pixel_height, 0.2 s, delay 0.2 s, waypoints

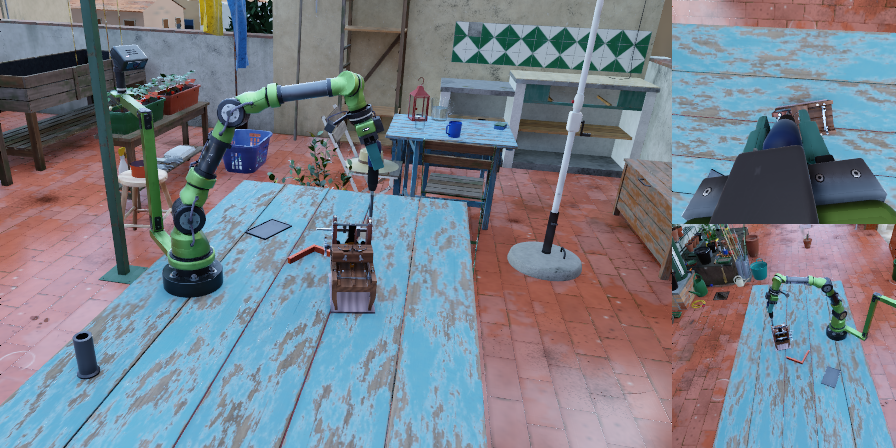R 126 431 1411, 38 93 2, 6 0 -100, 39. Camera 811, 2 40 92, 100 -4 0

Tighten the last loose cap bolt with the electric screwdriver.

R375161380500500500462
